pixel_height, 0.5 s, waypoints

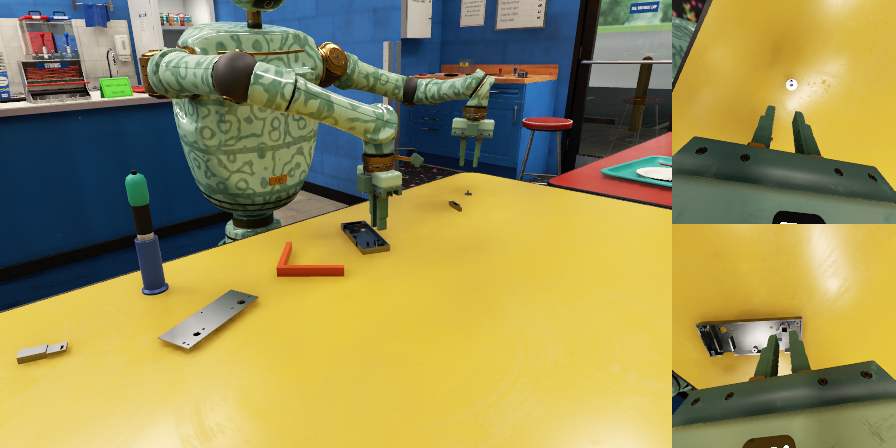R 83 354 955, 0 100 0, 44 -1 -90, 16. L 371 309 1315, -7 99 -7, 95 5 -30, 26. Base. Camera 411, -1 35 94, 100 3 0

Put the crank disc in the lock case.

R378222057500500501500 L470167082508503492500 B500500500
